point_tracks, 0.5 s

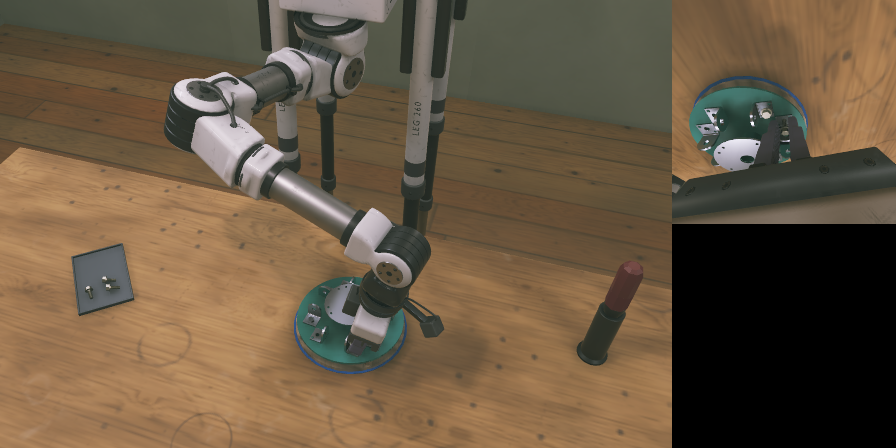R 37 187 983, -22 64 73, -30 67 -68, 14. Base. Camera 869, -1 -71 -70
0: (378.6, 298.9, 0.895)
1: (361.0, 332.2, 0.994)
2: (355.3, 349.1, 0.972)
base: (0.000, 0.000, 0.000)

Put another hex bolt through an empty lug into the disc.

0: (393.3, 301.1, 0.902)
1: (360.9, 336.1, 0.992)
2: (359.7, 346.6, 0.978)
